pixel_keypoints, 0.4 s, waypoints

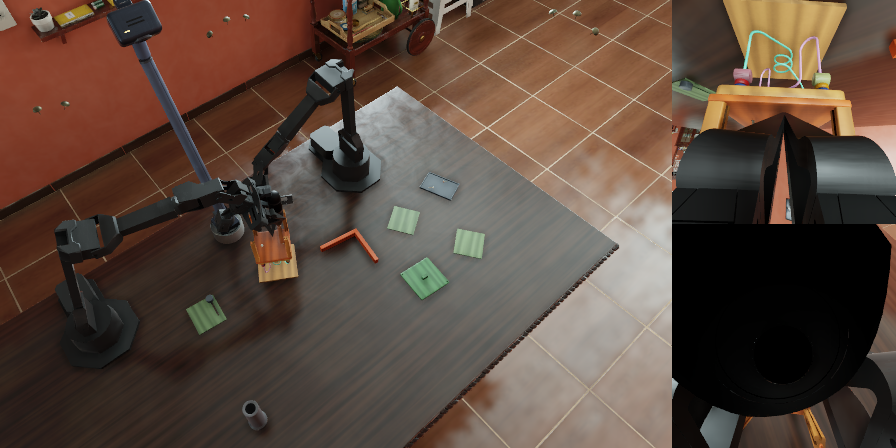R -153 -29 1323, 63 26 74, 33 77 -54, 36. L -188 26 1451, 15 98 12, 99 -15 5, 0. Camera 1317, -3 -57 -82

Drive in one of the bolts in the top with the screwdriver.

R408464501439473499445494503 L429451500439511500432512500
